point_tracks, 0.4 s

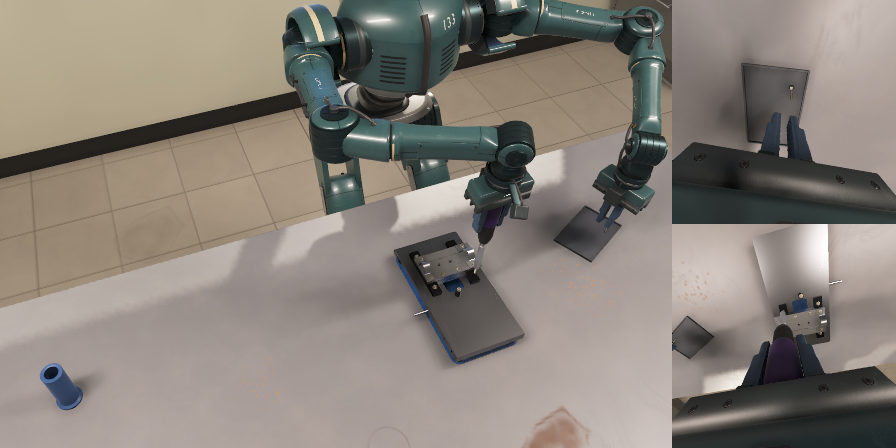R 291 -4 1167, -2 61 79, -93 28 -23, 34. L 616 -11 1388, -7 68 73, 63 59 -49, 11. Base. Camera 1091, 0 -66 -75
0: (501.3, 179.1, 1.072)
1: (499.0, 217.1, 1.174)
2: (474.3, 224.9, 1.161)
10: (627.0, 179.8, 1.301)
11: (610.5, 222.4, 1.380)
12: (599.1, 214.4, 1.396)
base: (0.000, 0.000, 0.000)

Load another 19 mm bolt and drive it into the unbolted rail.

0: (501.4, 178.6, 1.072)
1: (491.3, 219.1, 1.169)
2: (482.2, 222.0, 1.164)
10: (625.5, 186.9, 1.316)
11: (613.3, 226.6, 1.400)
12: (600.6, 220.3, 1.413)
